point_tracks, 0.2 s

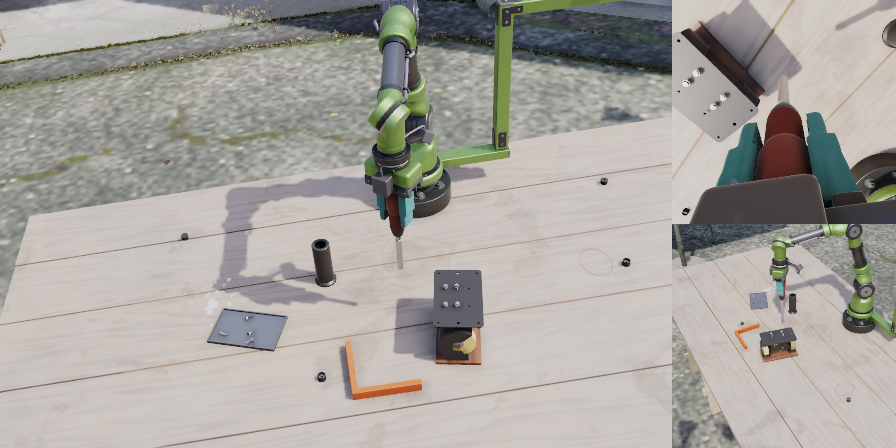R 113 -17 1477, 11 76 65, -81 -32 50, 35. Camera 1210, -11 -76 -64
0: (391.5, 162.1, 1.400)
1: (407.7, 218.3, 1.464)
2: (383.1, 209.3, 1.491)

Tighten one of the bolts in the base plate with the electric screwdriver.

0: (412.5, 170.7, 1.371)
1: (426.1, 227.1, 1.436)
2: (404.9, 219.7, 1.458)
